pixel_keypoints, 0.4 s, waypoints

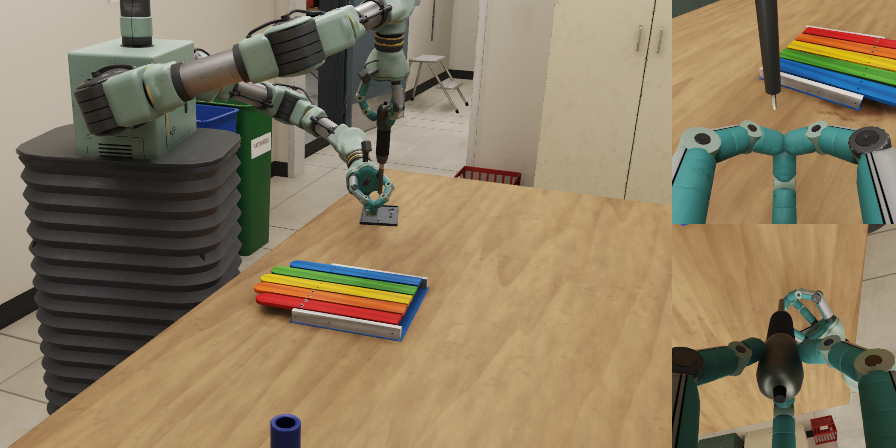R 102 -229 1641, -3 85 52, -44 -48 76, 28, tips 0 -25 144, 18 10 143, -18 10 143. L 90 -37 1759, 20 66 -72, -83 -28 -49, 0, tips 0 8 133, 6 -4 134, -7 -4 134. Base. Camera 1421, 2 -94 -34

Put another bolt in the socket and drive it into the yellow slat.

R547258493548343496540335489t499516493i487493493m517487490 L524419504531465504540471506t500499497i497502496m504502496 B500500500
